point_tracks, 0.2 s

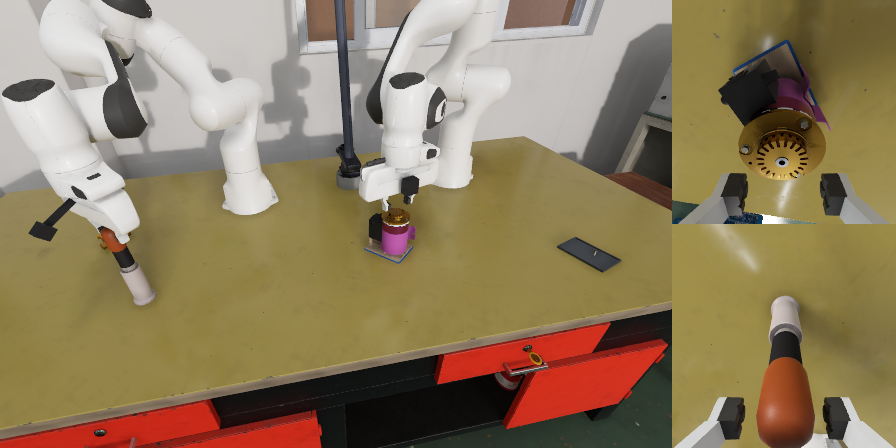R -458 17 670, 6 81 58, -87 -25 43, 52. L 151 -54 802, 4 83 56, 90 -28 34, 48. Camera 563, -4 -83 -56
0: (81.1, 179.3, 0.600)
1: (121.4, 236.0, 0.654)
2: (101.4, 226.8, 0.686)
10: (400.0, 155.0, 0.735)
11: (408.0, 197.6, 0.814)
12: (384.8, 204.8, 0.790)

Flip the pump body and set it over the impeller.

0: (67.2, 160.9, 0.579)
1: (109.5, 221.3, 0.633)
2: (90.6, 211.7, 0.666)
10: (413.7, 140.2, 0.714)
11: (420.5, 185.4, 0.793)
12: (397.1, 192.4, 0.770)
